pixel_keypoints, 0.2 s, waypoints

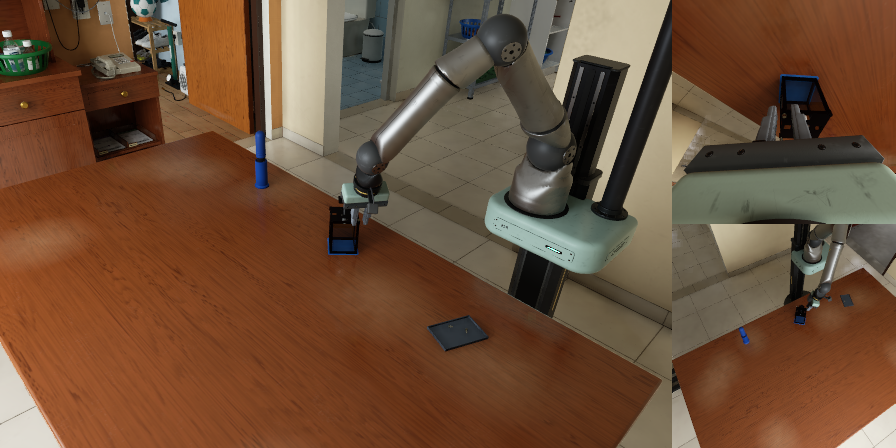R 62 -11 1407, -10 63 77, -98 8 -19, 20. Base. Camera 848, 4 -85 -53

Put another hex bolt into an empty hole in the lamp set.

R529446500531491501514493499
